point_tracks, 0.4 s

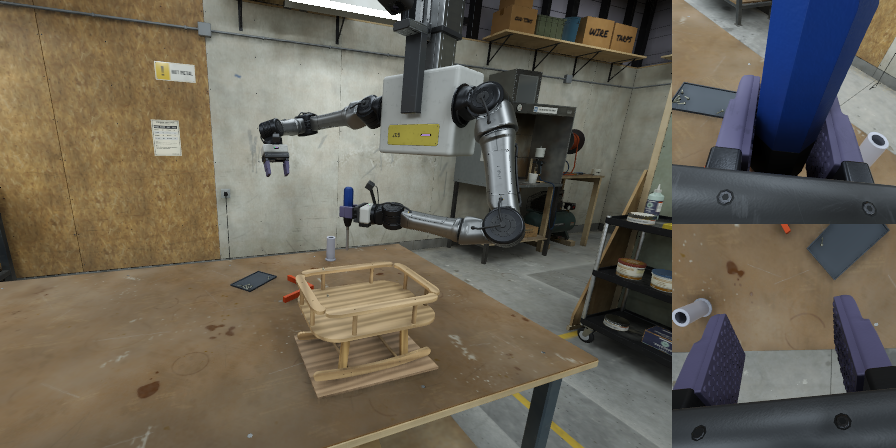R -222 -197 1204, 17 98 -13, -89 9 -44, 60. L 33 -48 1116, -90 -13 41, 43 -22 88, 32. Base. Camera 519, 3 -97 -25
0: (272.3, 141.6, 1.219)
1: (286.7, 171.1, 1.221)
2: (266.3, 171.5, 1.186)
10: (377.0, 213.3, 1.067)
11: (347.3, 208.1, 1.139)
12: (341.4, 210.8, 1.093)
base: (0.000, 0.000, 0.000)

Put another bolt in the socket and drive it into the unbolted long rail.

0: (272.3, 141.5, 1.220)
1: (286.7, 171.0, 1.222)
2: (266.2, 171.4, 1.186)
10: (376.8, 213.1, 1.067)
11: (346.6, 208.2, 1.134)
12: (342.0, 210.3, 1.098)
base: (0.017, 0.042, 0.193)
